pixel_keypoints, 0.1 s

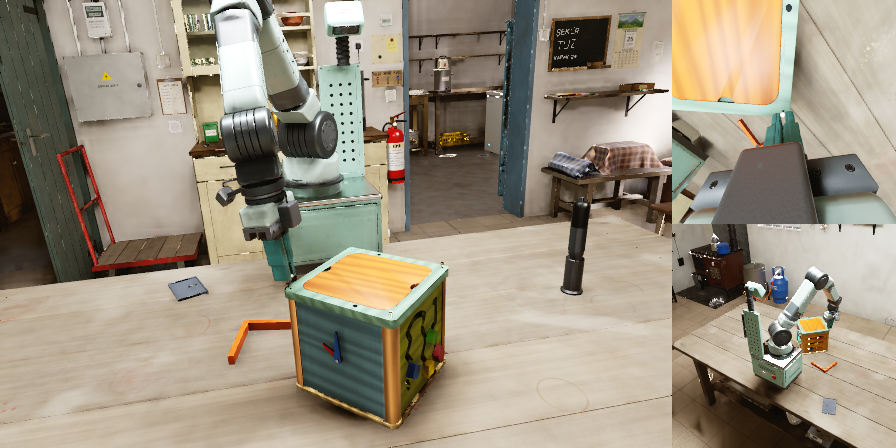R -85 77 744, 19 94 29, -35 35 -87, 6. Camera 536, -6 -94 -33

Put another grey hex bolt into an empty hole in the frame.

R431467501451567497446575504
